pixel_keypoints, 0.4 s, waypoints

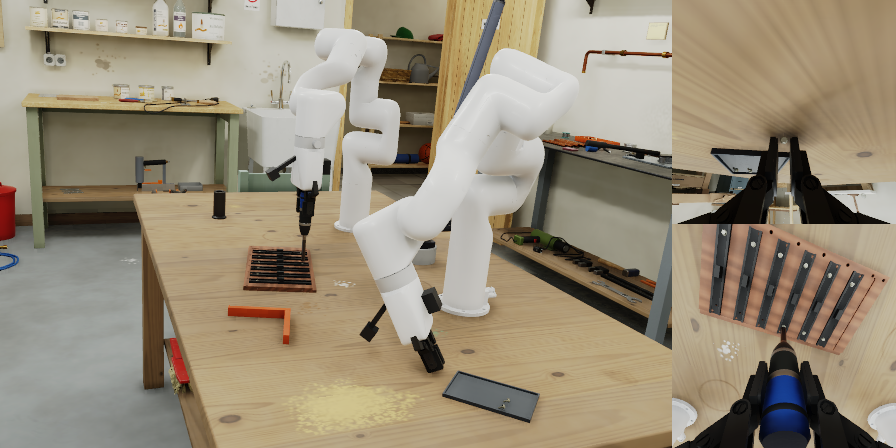R -78 -48 1605, -8 96 27, -41 -28 87, 31. L 176 243 1161, 42 90 10, 28 -24 93, 11. Camera 560, 7 -96 -27

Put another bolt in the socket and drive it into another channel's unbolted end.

R472400500470471508467468491 L577605495597689499595699499
